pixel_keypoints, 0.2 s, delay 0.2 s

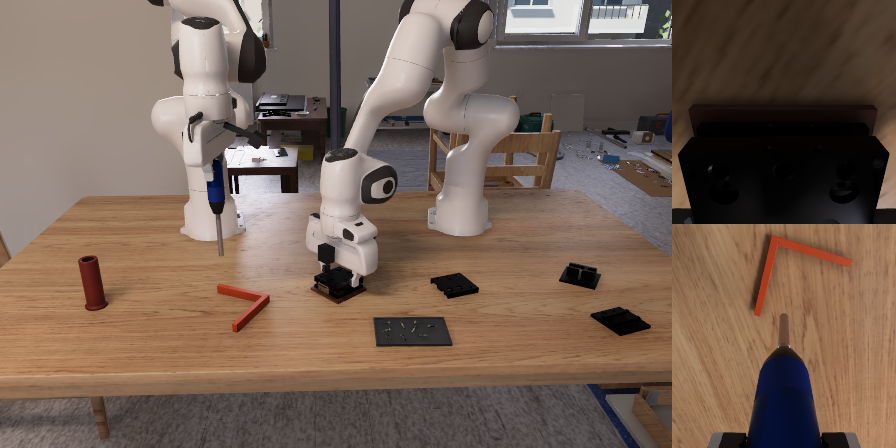R -245 -107 1106, 0 92 38, -14 38 -91, 35. L 8 114 1262, -1 93 37, 68 28 -67, 80. Camera 631, 0 -92 -38

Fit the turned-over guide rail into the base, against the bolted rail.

R373329500379416486376420514 L502505503516587505489568500
